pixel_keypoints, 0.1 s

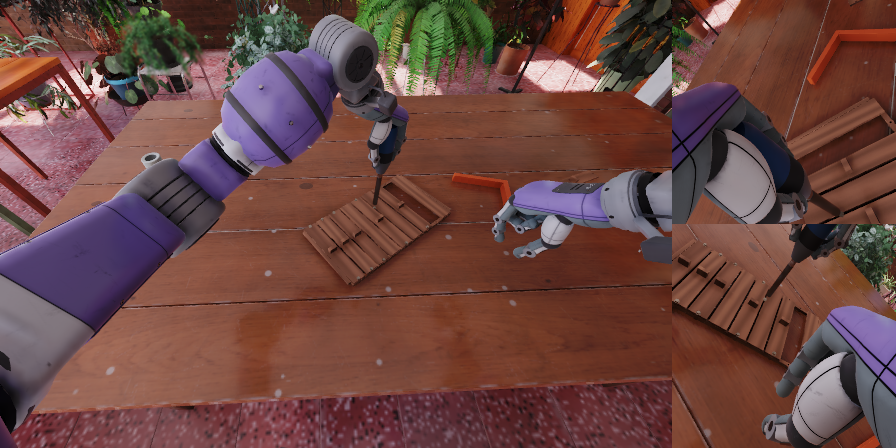R 276 30 418, 0 64 77, -53 -65 54, 9, tips 15 30 124, 15 64 125, 7 44 74, -10 40 66. L 93 -130 524, -2 67 75, -74 49 -46, 27, tips 16 -27 124, 20 -69 125, 4 -69 124, -12 -66 122. Base. Head 13 50. Camera 472, 0 -64 -77

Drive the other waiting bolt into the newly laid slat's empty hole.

R722442499680535503666519497t500501500i500499500m500500500r500500500 L557312502541408509551399495t502472489i499517495m501509496 B500500500 E499500
